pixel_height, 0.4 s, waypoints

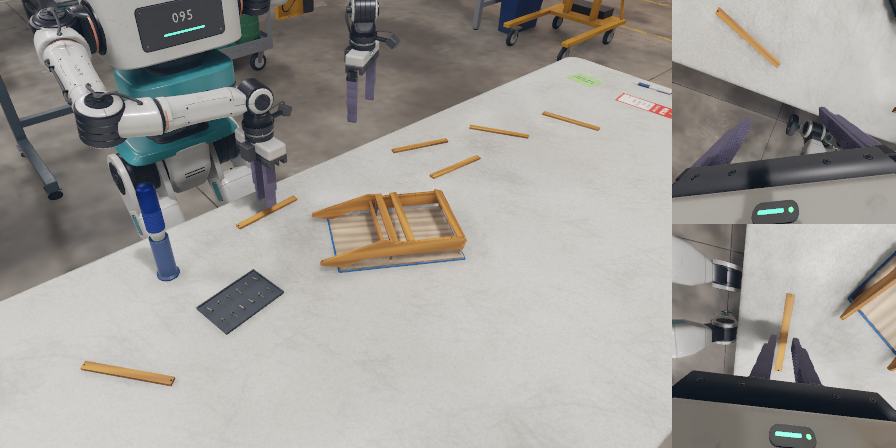R -169 762 1033, 0 100 -1, 67 -1 -74, 28. L 66 687 1348, 0 100 0, -37 0 -93, 128. Base. Camera 809, 0 63 77, 100 0 0

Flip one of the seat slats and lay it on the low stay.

R270197040 L360105122
